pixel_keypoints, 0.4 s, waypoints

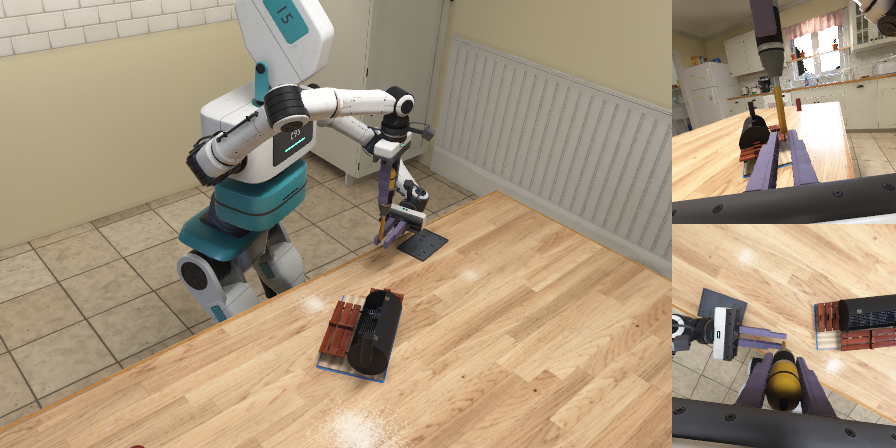R 132 -75 1623, -6 83 55, -48 46 -75, 36. L 127 48 1711, -47 46 -75, -88 -30 37, 17. Base. Camera 1094, 6 -83 -55

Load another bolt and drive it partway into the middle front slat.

R554392498553448496546459501 L562494500539521500551527501 B500500500
